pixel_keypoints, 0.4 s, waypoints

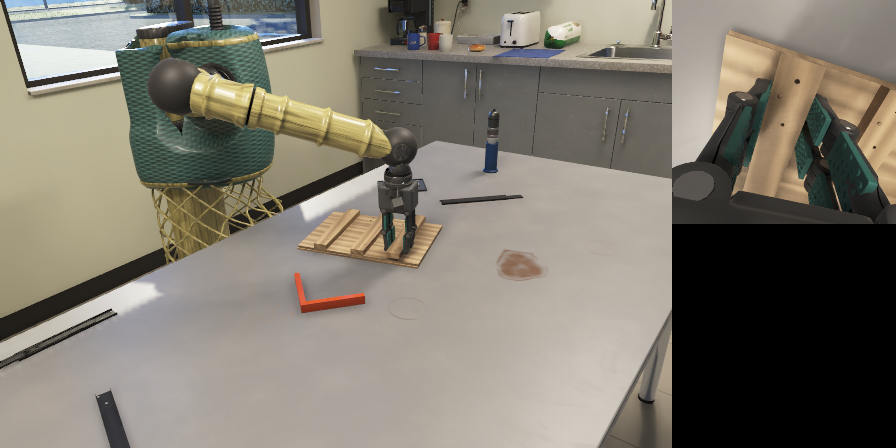R 149 41 1263, 6 90 42, -91 -12 40, 32. Base. Camera 1374, -6 -91 -42

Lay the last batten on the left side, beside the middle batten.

R561457503566528508558526497 B500500499
